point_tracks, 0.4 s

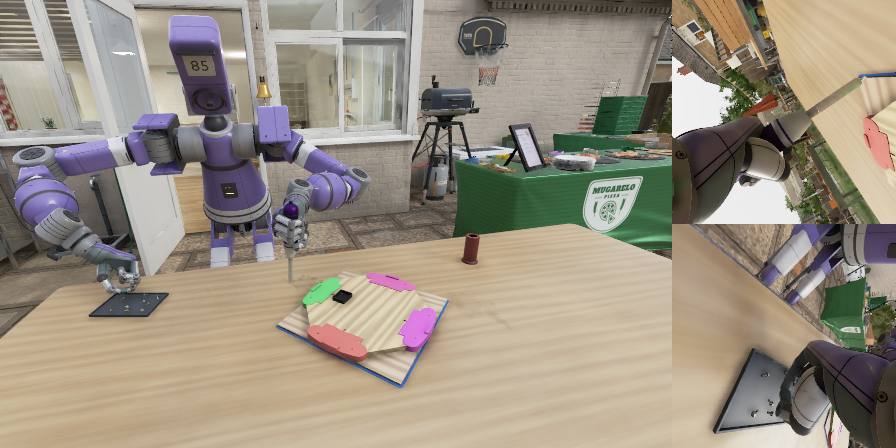R -542 180 787, 44 85 -28, 53 0 85, 0, tips 17 40 106, 20 50 107, 6 44 67, -10 41 59. L -62 35 653, 63 40 -67, 78 -24 58, 0, tips 36 -63 102, 20 -36 71, 5 -35 70, -9 -31 65. Base. Camera 464, -3 -93 -36
0: (113.4, 252.0, 0.820)
1: (120.3, 293.7, 0.778)
2: (128.9, 292.2, 0.795)
3: (0.017, 0.040, 0.106)
4: (0.020, 0.050, 0.107)
5: (0.006, 0.044, 0.067)
6: (-0.010, 0.041, 0.059)
10: (277.6, 217.7, 0.733)
11: (309.6, 238.2, 0.659)
12: (301.8, 240.8, 0.647)
13: (0.036, -0.063, 0.102)
14: (0.020, -0.036, 0.071)
15: (0.005, -0.035, 0.070)
16: (-0.009, -0.031, 0.065)
base: (0.000, 0.000, 0.000)

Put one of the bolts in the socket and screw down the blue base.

0: (113.4, 252.0, 0.820)
1: (120.2, 293.7, 0.778)
2: (128.9, 292.2, 0.795)
3: (0.018, 0.042, 0.105)
4: (0.019, 0.049, 0.107)
10: (292.7, 226.2, 0.742)
11: (327.7, 243.7, 0.667)
12: (320.5, 246.8, 0.655)
13: (0.034, -0.065, 0.101)
14: (0.021, -0.043, 0.057)
15: (0.005, -0.045, 0.056)
16: (-0.010, -0.044, 0.055)
